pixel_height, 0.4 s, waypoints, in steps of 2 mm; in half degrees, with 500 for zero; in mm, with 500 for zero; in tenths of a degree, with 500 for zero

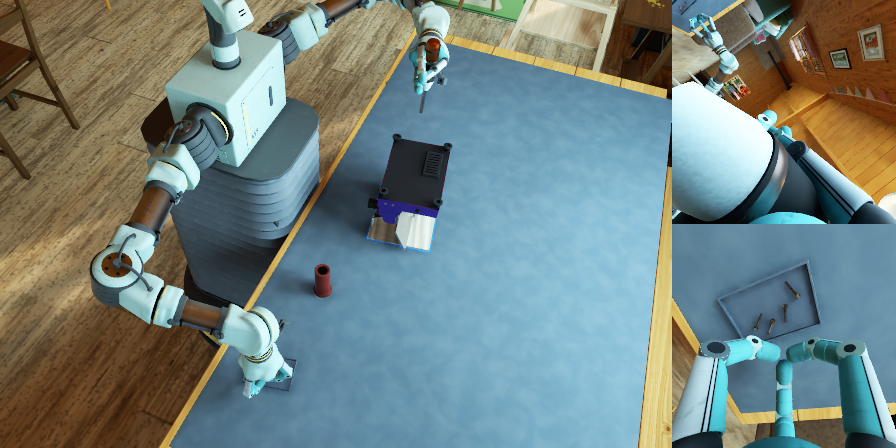R -149 1230 510, 0 100 0, 48 0 -88, 9, tips 0 -13 130, 10 6 129, -10 6 129. L 214 828 1058, -17 0 -99, 99 0 -17, 19, tips 0 -19 141, 12 -12 155, -14 -8 154. Base. Camera 2034, 1 79 61, 100 -1 0

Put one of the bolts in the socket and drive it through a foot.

R264378402500500500501t500498503i503501504m498501504 L425082603501500501517t500473475i500515498m496514498 B500501500
